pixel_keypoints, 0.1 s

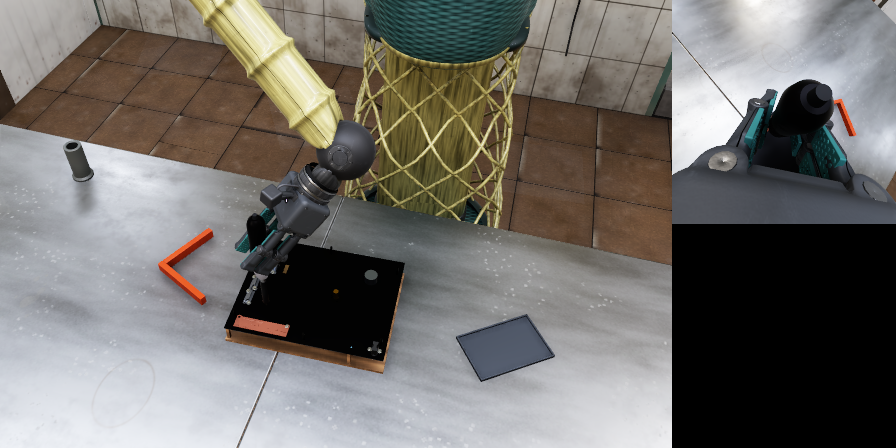R -127 48 1030, -61 67 41, -31 -69 65, 29. Base. Camera 1762, 0 -69 -73

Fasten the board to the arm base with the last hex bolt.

R438465513401559511394533504 B500500500
